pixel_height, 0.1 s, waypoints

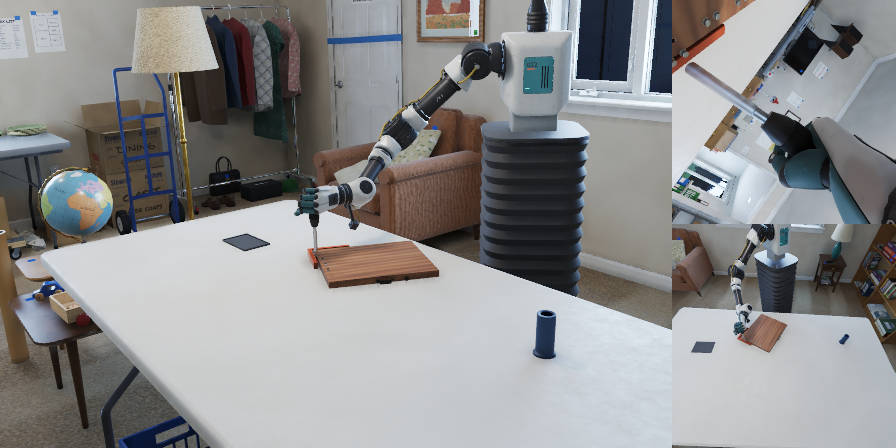R -150 518 1904, -99 2 14, -14 -2 -99, 0, tips 35 64 103, 20 38 68, 6 37 67, -10 34 62, -23 34 57. Base. Camera 692, -1 29 96, 100 4 0

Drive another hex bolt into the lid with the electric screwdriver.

R292206171500500499500t499501499i501509489m500508489r499509489l500509494 B500500500
